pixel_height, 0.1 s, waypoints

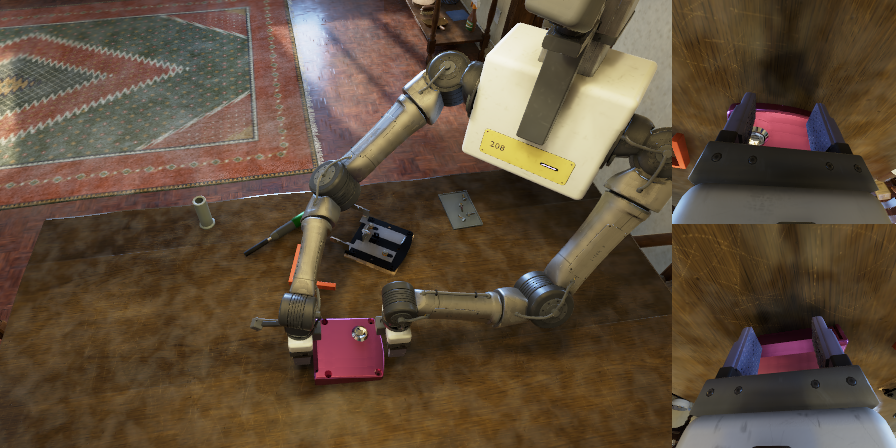R -97 1041 470, -3 100 0, -8 0 100, 64. L 129 1041 488, 2 100 0, 8 0 -100, 64. Base. Camera 1095, -1 77 63, 100 1 0

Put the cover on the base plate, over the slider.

R301346046500498499500 L393339046500501500500
